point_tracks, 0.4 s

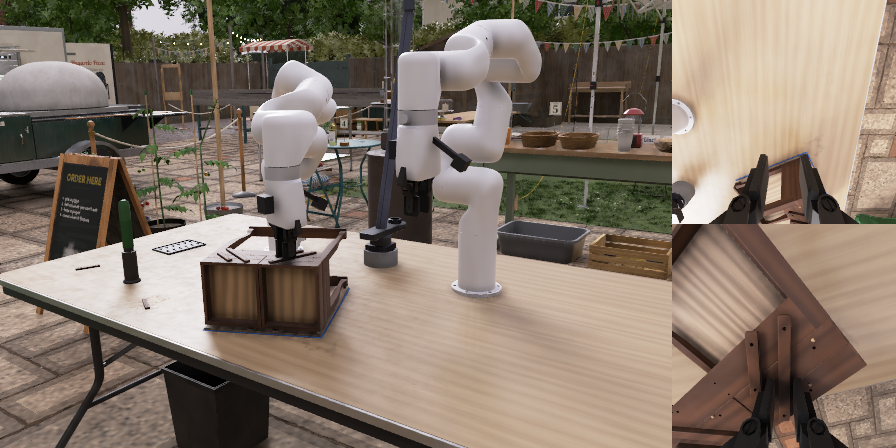R -108 49 1331, 2 97 24, 59 18 -79, 19. L 159 -44 1208, 2 97 23, -60 20 -77, 32. Camera 544, -3 -97 -23
0: (282.3, 190.9, 1.302)
1: (280.2, 243.8, 1.346)
2: (289.5, 247.5, 1.316)
10: (416.5, 138.9, 1.180)
11: (409.3, 202.9, 1.188)
12: (422.6, 198.4, 1.227)

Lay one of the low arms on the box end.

0: (265.2, 172.1, 1.308)
1: (263.8, 224.6, 1.359)
2: (272.3, 229.5, 1.314)
10: (416.6, 138.9, 1.180)
11: (409.4, 202.8, 1.188)
12: (422.7, 198.3, 1.227)
